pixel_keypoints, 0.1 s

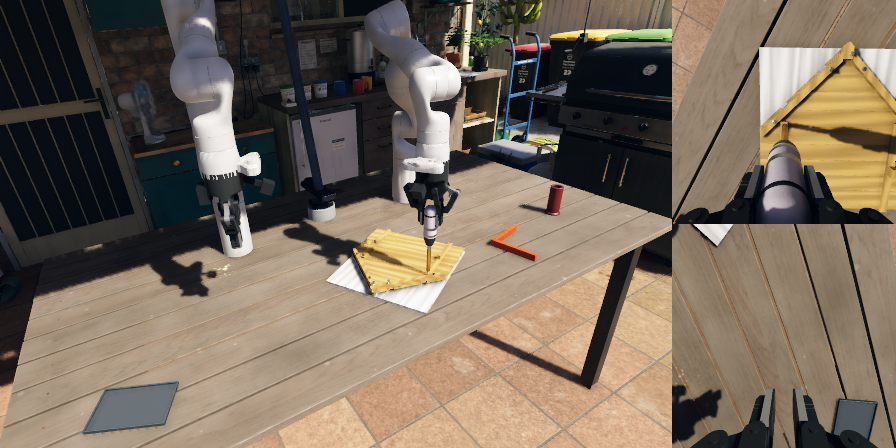R -211 23 836, 7 89 46, 16 45 -88, 14. L 231 -19 975, 8 88 46, -85 -18 50, 32. Camera 641, -7 -88 -46

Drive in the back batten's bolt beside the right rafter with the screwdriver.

L594422504589489495596492512
